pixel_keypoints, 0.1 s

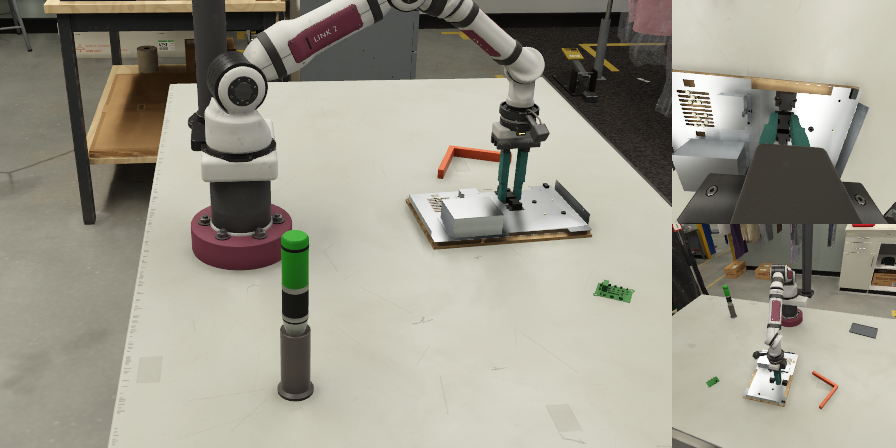R 323 -56 1640, -1 89 46, 98 -8 17, 17. Camera 1496, 2 -88 -47

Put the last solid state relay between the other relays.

R678364500658454499685452501
